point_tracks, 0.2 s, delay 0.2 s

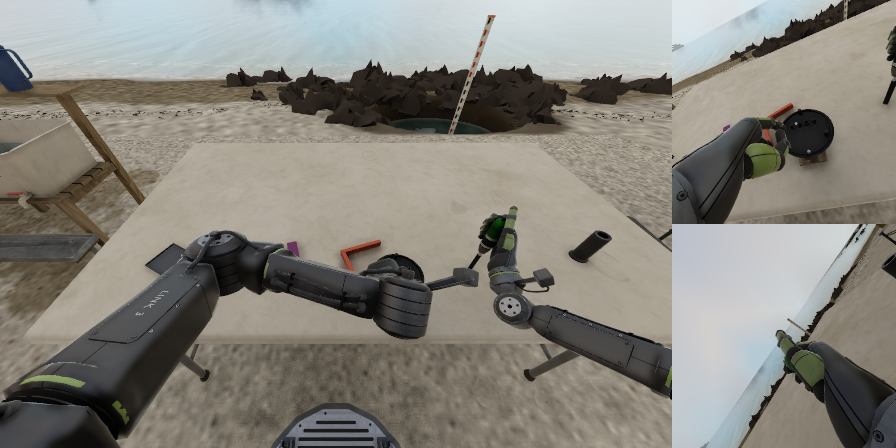R 357 -11 605, -54 -70 47, 84 -45 30, 0, tips 64 96 80, 22 66 96, 5 59 91, -12 55 86, -30 56 83. L 125 151 516, 25 64 73, 22 69 -69, 0, tips 33 -78 94, 29 -110 122, 6 -41 64, -10 -38 59, -22 -38 55. Base. Head 0 45. Camera 585, 0 -71 -71
0: (517.6, 254.4, 0.549)
1: (472.6, 220.4, 0.602)
2: (477.8, 216.9, 0.608)
3: (0.064, 0.096, 0.080)
4: (0.022, 0.066, 0.096)
5: (0.005, 0.059, 0.091)
6: (-0.012, 0.055, 0.086)
7: (-0.030, 0.056, 0.083)
10: (387.3, 264.1, 0.428)
11: (394.1, 296.6, 0.509)
12: (390.6, 288.4, 0.522)
13: (0.033, -0.078, 0.094)
14: (0.029, -0.110, 0.122)
15: (0.006, -0.041, 0.064)
16: (-0.010, -0.038, 0.059)
17: (-0.022, -0.038, 0.055)
base: (0.000, 0.000, 0.000)
head: (0.001, 0.786)

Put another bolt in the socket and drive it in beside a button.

0: (514.1, 252.8, 0.554)
1: (469.7, 219.2, 0.607)
2: (474.9, 215.7, 0.613)
4: (0.022, 0.064, 0.094)
5: (0.005, 0.054, 0.084)
6: (-0.012, 0.051, 0.081)
7: (-0.030, 0.054, 0.081)
10: (387.4, 264.1, 0.428)
11: (394.2, 296.6, 0.509)
12: (390.6, 288.4, 0.523)
13: (0.032, -0.078, 0.095)
16: (-0.010, -0.038, 0.058)
